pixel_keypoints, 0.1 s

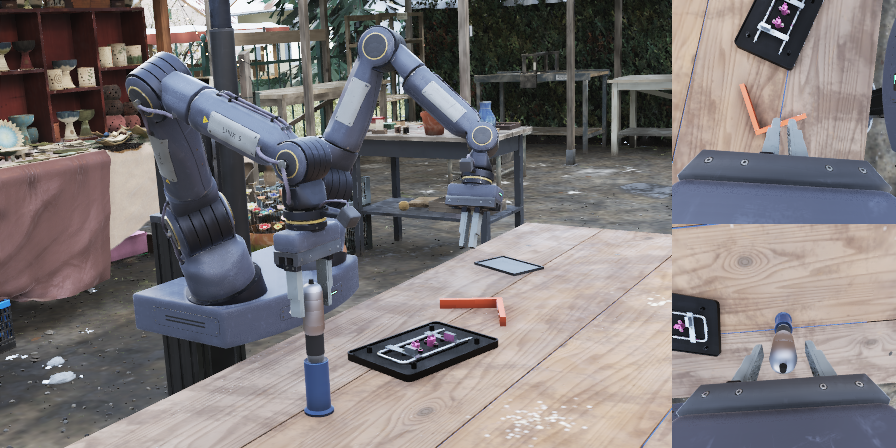R -38 123 1362, 6 98 20, -58 19 -79, 60. L 278 38 1844, -17 97 -17, -86 -6 51, 10. Base. Camera 583, -6 -98 -21

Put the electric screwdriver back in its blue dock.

R469471495489575496458595495 L638443500 B500500500
